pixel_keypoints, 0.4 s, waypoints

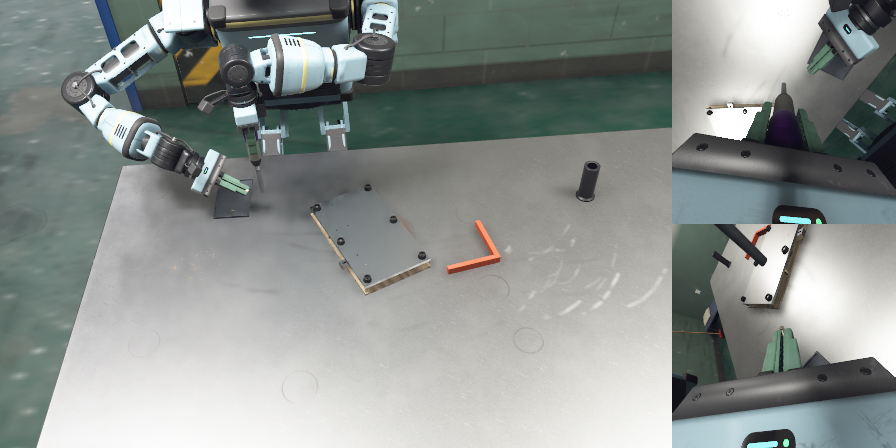R -238 -88 1791, 88 42 21, -39 91 -16, 2. L -194 -187 1608, 8 70 71, -19 -69 70, 34. Base. Camera 1287, -8 -70 -71

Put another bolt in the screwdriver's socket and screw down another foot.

R361442498408452487405466480 L405312500413373492414381507
